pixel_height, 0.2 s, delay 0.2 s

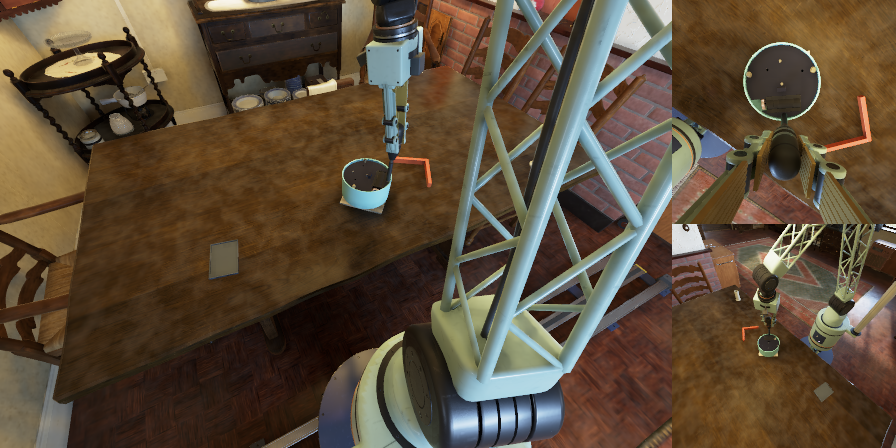R 163 437 630, 17 98 -9, 52 -1 86, 36. Base. Camera 669, 0 79 61, 100 0 0

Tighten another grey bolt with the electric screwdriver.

R395137237500502500491 B500500500
